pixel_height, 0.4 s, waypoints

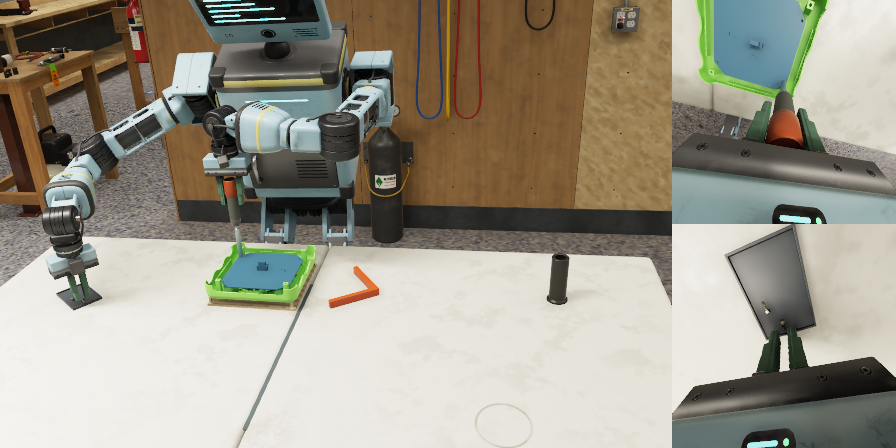R -704 837 1454, 1 100 0, 80 0 60, 12. L -311 656 1585, 0 100 -1, -99 0 15, 35. Base. Camera 868, -3 42 91, 100 7 0

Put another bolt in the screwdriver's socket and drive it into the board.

R080294031 L232198215500500500466 B500500500
